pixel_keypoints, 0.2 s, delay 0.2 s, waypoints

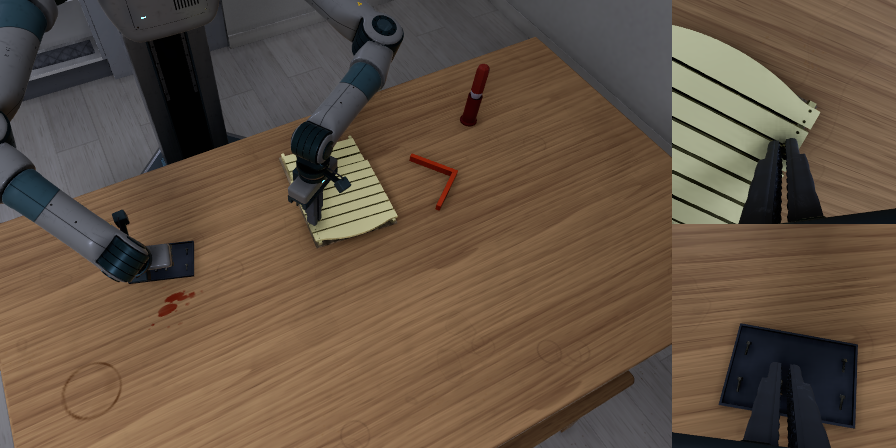R -417 84 1270, -11 8 99, 98 -14 12, 8. L -52 -16 1326, -2 57 82, -54 69 -49, 6. Base. Camera 1133, 2 -57 -82

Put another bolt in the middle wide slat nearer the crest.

R306552500311555500327552500 L477443501475493503480485500 B500499500
